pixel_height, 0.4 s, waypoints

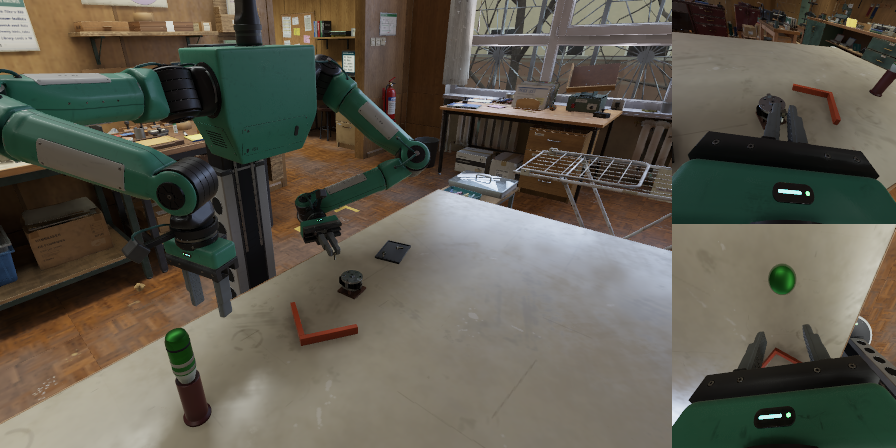R -218 394 502, 0 100 -1, -88 1 48, 54. L -17 512 869, 38 21 -90, -92 2 -38, 11. Base. Camera 602, -1 45 89, 100 2 0

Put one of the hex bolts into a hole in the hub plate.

R172317218500527501500 L333252086500500500490 B500500500
